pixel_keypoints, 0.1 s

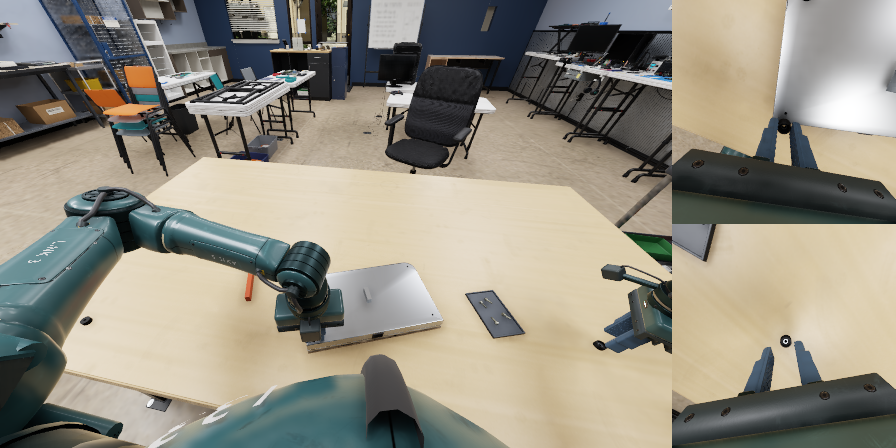R 578 236 463, 0 75 66, 64 -50 58, 30. L -44 220 446, 0 76 65, 100 -6 7, 18. Base. Head 10 41. Camera 529, 0 -76 -66

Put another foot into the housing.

R831626507775684506773655506 L473615501485661501469663502 E499500
